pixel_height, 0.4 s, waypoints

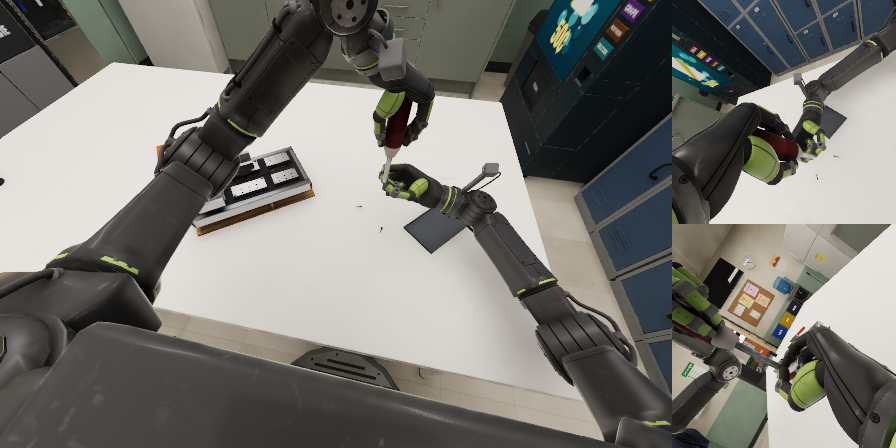R 95 397 369, -90 -18 -39, -39 -2 92, 0, tips 18 41 106, 19 54 107, 6 45 63, -10 43 56, -22 42 51. L 104 279 371, -3 100 2, -95 -2 -30, 26, tips 15 -22 124, 24 -62 125, 6 -64 125, -10 -43 57, -22 -42 51. Base. Head 12 56. Camera 555, 0 83 56, 100 0 0

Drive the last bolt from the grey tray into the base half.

R379185154500500500500t502505497i501497498m500500500r500500500l501500500 L395136276500500500485t501487497i499508498m499506498r500500500l500500500 B500500500
